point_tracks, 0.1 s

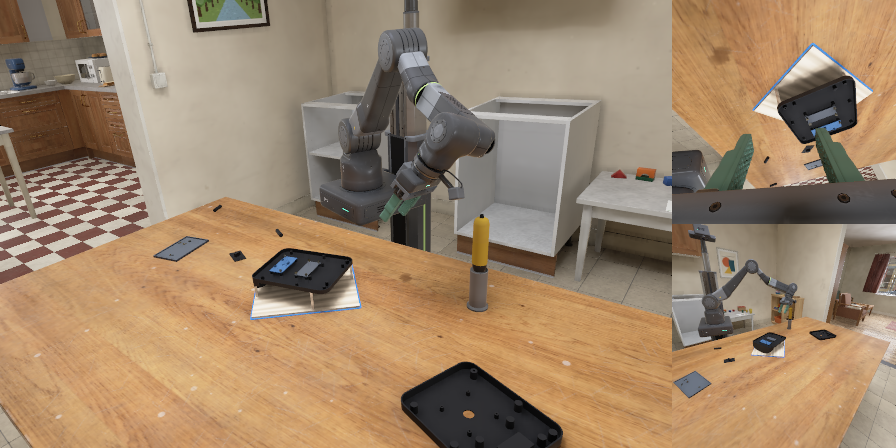R 134 -26 1060, -42 67 61, -68 21 -70, 60. Base. Camera 630, -8 -91 -40
0: (422.6, 172.1, 0.987)
1: (404.4, 207.9, 1.089)
2: (383.5, 214.9, 1.032)
base: (0.000, 0.000, 0.000)

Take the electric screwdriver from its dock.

0: (438.2, 160.6, 0.967)
1: (425.6, 202.4, 1.063)
2: (404.0, 209.8, 1.010)
